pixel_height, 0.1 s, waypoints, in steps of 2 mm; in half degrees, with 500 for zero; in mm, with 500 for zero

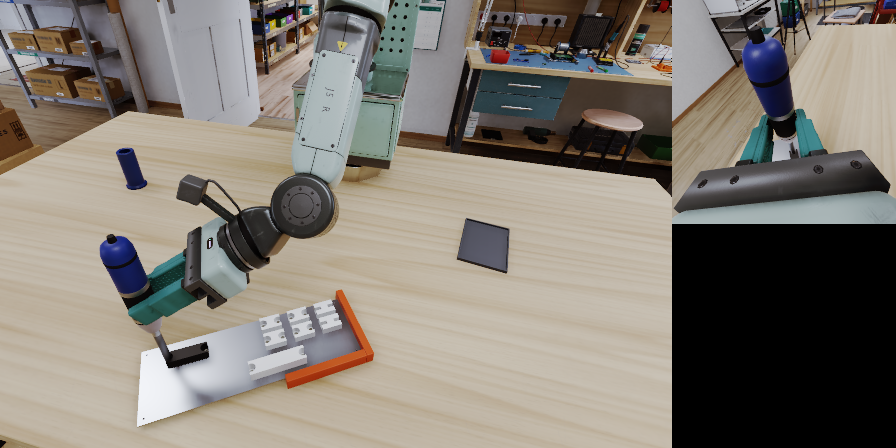R -217 341 282, -86 45 -25, -28 0 96, 32. Camera 1247, 2 61 79, 100 -3 0

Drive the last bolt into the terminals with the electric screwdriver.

R148300451500500500468
